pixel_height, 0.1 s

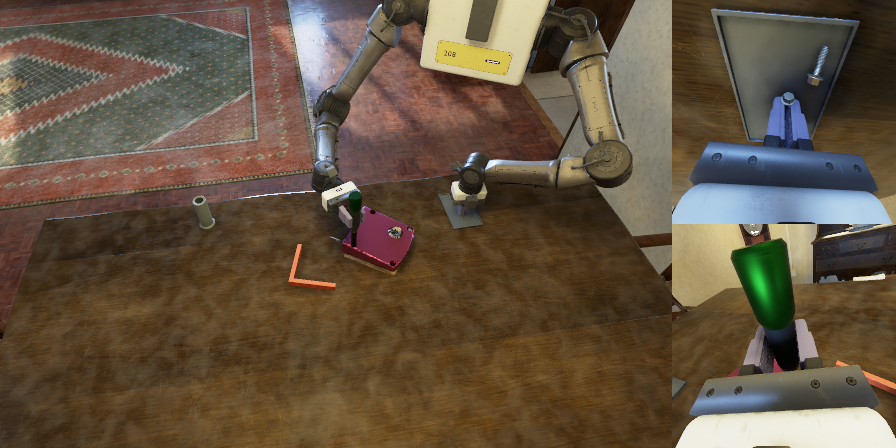R 39 914 770, 48 0 -88, -88 0 -48, 29. L 386 1079 940, 0 100 0, 100 0 6, 5. Base. Camera 1095, -1 77 63, 100 1 0

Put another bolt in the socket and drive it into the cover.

R354210208500500499489 L462209016500500500495 B500500500
